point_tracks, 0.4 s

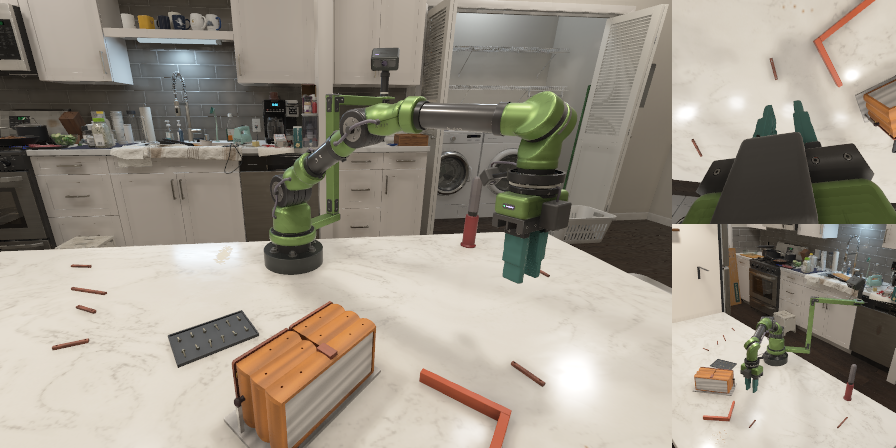R 284 71 498, 4 95 30, -90 17 -41, 28. Camera 417, 0 -94 -33
0: (531.6, 192.3, 0.462)
1: (530.6, 265.7, 0.508)
2: (510.1, 272.7, 0.488)

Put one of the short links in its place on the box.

0: (540.2, 250.9, 0.489)
1: (540.4, 316.5, 0.532)
2: (520.0, 324.5, 0.514)
